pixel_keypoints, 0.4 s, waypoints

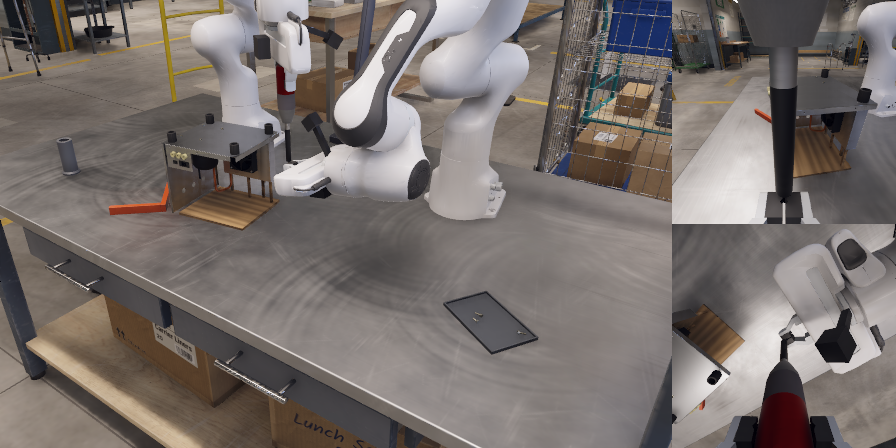R -92 -264 1063, 0 87 49, 35 45 -82, 34. L -84 -112 1139, -80 -13 59, 58 -39 71, 2. Camera 1408, 0 -88 -48

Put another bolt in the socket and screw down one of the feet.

R446182500447282487451286513 L505421500462410503451417497
